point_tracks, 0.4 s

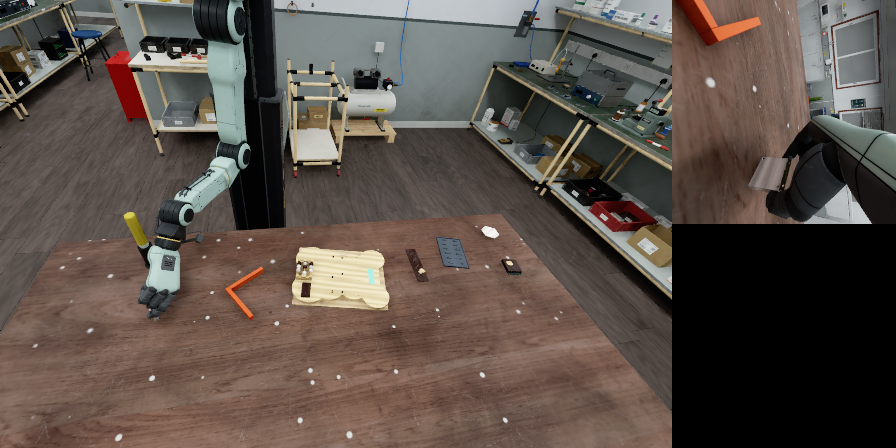R -515 221 846, -63 74 24, 50 62 -60, 30, tips 19 22 149, 19 89 150, 8 52 82, -14 50 73. Base. Camera 1592, 9 -73 -68
0: (170.9, 272.4, 0.817)
1: (148.3, 295.8, 0.861)
2: (150.6, 309.8, 0.831)
3: (0.019, 0.022, 0.149)
4: (0.019, 0.089, 0.150)
5: (0.008, 0.052, 0.082)
6: (-0.014, 0.050, 0.073)
base: (0.000, 0.000, 0.000)

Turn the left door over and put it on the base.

0: (177.0, 271.6, 0.826)
1: (150.2, 296.4, 0.856)
2: (151.9, 306.3, 0.835)
3: (0.019, 0.026, 0.148)
4: (0.019, 0.085, 0.149)
6: (-0.014, 0.049, 0.074)
